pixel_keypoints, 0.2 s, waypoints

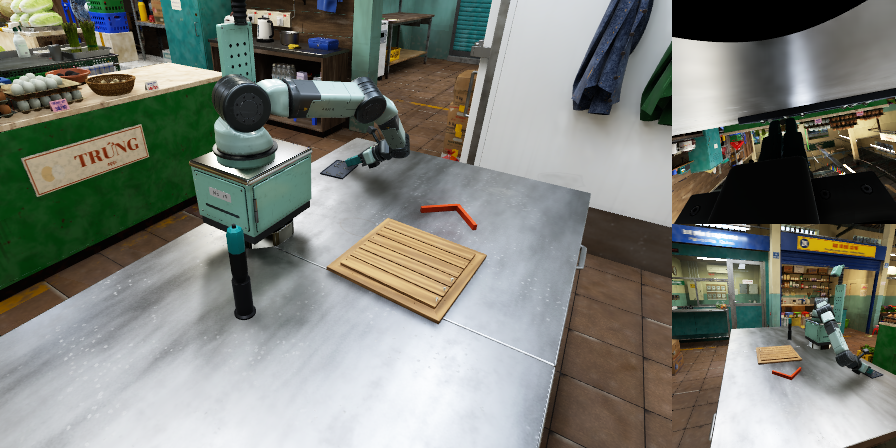R 55 -243 1563, -78 17 61, -49 44 -75, 6. Camera 649, 2 -85 -53

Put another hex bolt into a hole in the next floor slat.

R543380457518398459517400464
